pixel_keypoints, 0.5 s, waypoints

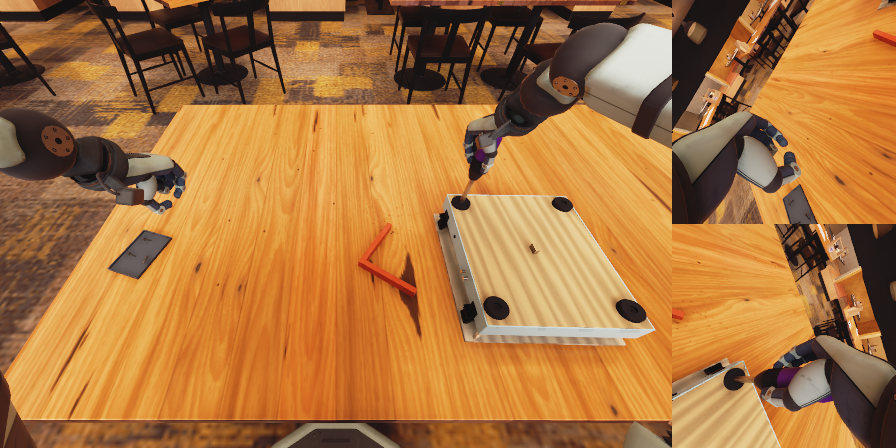R 276 -122 577, 18 66 72, -25 -68 69, 25, tips 13 15 105, 18 53 106, 3 54 106, -10 46 103. L -268 -35 489, 0 64 77, -26 74 -62, 4, tips 14 -28 90, 15 -51 92, 5 -36 62, -8 -34 56. Base. Head 0 50. Camera 556, 0 -64 -77

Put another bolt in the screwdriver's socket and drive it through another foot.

R655304473647402487638389470t501520495i499487496m501492497r500500500 L300374499333476497343458503t500500500i500499500m500500499r500500500 B500501500
